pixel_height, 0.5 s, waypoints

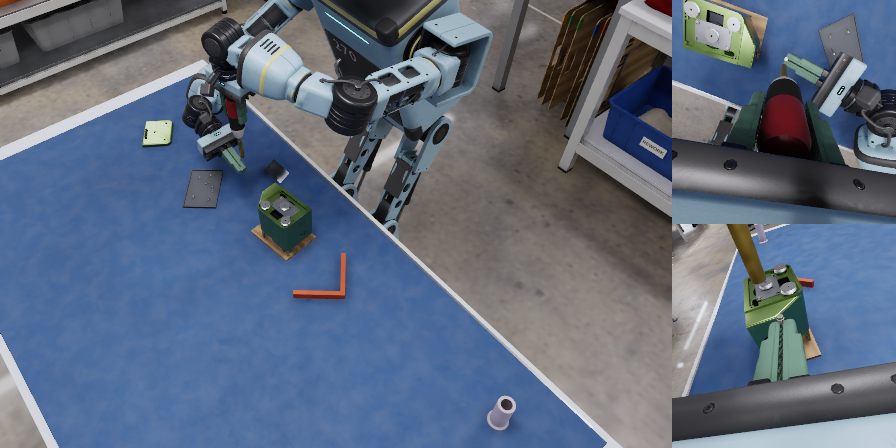R -247 1164 1121, 61 28 -74, -78 3 -62, 2. L -234 970 1113, 0 100 0, -77 0 63, 37. Base. Camera 1329, 1 78 63, 100 -1 0

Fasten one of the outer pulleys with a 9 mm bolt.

R241166170493495499498 L234113360500500500490
